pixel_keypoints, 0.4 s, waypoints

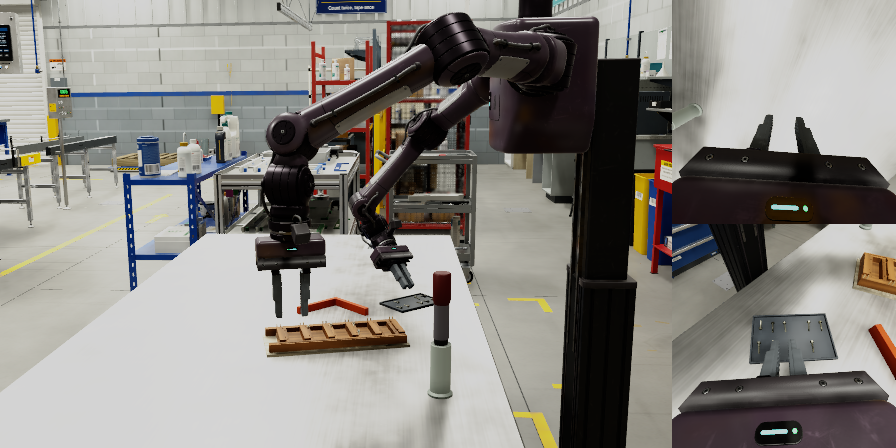R 195 164 1965, 40 74 -54, -82 2 -57, 11. L -74 141 1185, 1 98 19, -98 4 -17, 31. Base. Camera 1336, -1 -98 -19

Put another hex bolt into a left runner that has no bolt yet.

R551541514575586513566589514 L453519499440626499470623499 B500500500
